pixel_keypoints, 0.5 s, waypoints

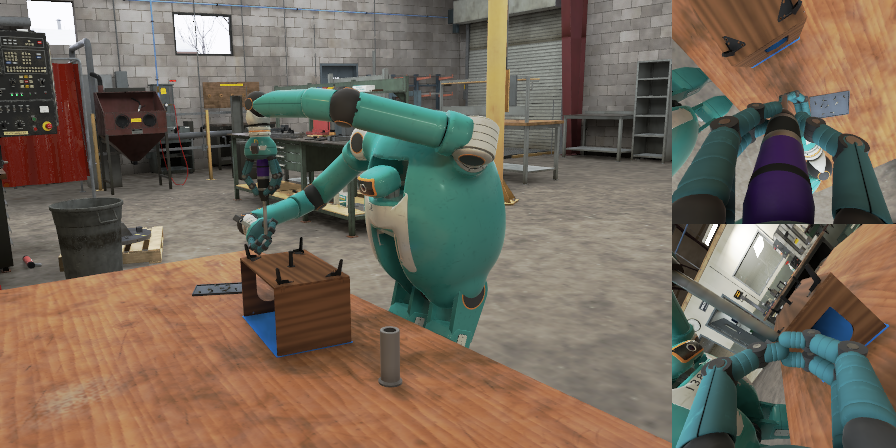R -192 41 1716, 37 17 -91, -56 82 -7, 0, tips 0 -4 128, 12 3 130, -12 4 130. L -202 -93 1685, 5 99 12, -99 3 15, 18, tips 0 20 145, 12 -10 146, -12 -21 146. Base. Camera 1319, -3 -98 -20

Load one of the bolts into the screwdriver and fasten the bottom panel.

R421509500t500503499i500498498m500498498 L423384499424449496432447505t500471486i500509497m500533481 B500500500
